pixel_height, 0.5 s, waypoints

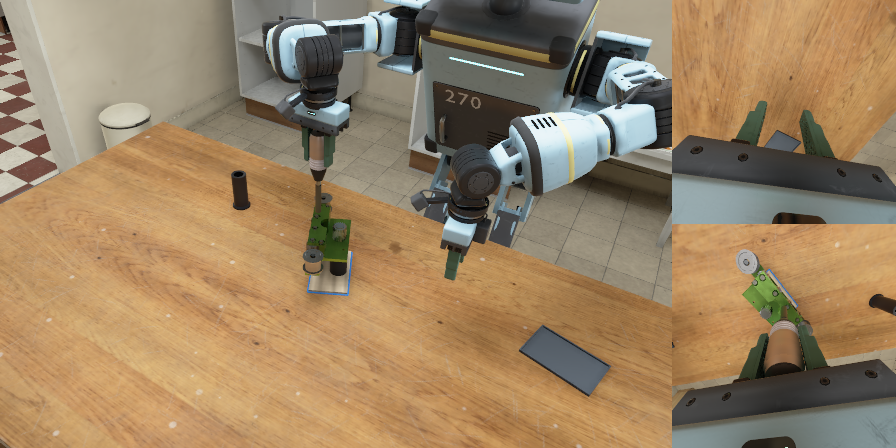R -21 560 942, 0 100 0, -85 0 52, 37. L 242 678 756, 0 100 1, 44 -1 90, 44. Base. Camera 861, 2 61 79, 100 -3 0

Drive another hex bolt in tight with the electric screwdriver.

R314168291500500500490 L454264183
